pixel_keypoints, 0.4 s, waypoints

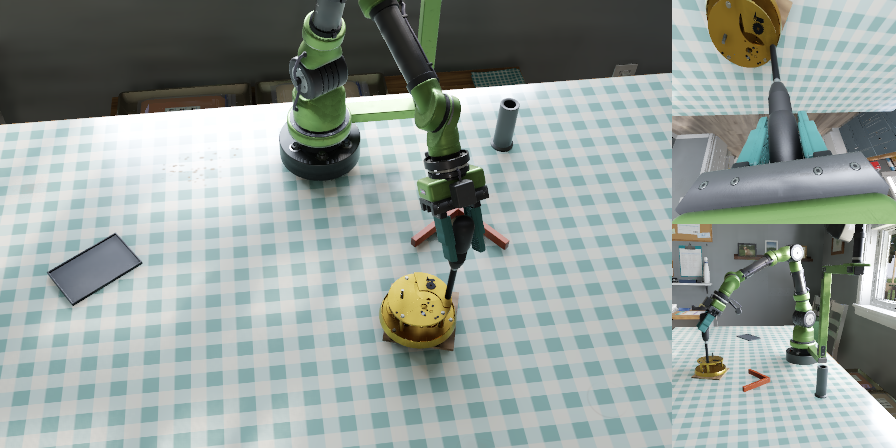R 200 37 1274, 22 93 28, 92 -30 25, 39. Camera 1974, 0 -65 -76

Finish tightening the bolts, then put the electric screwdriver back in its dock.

R612429503611544504639530502
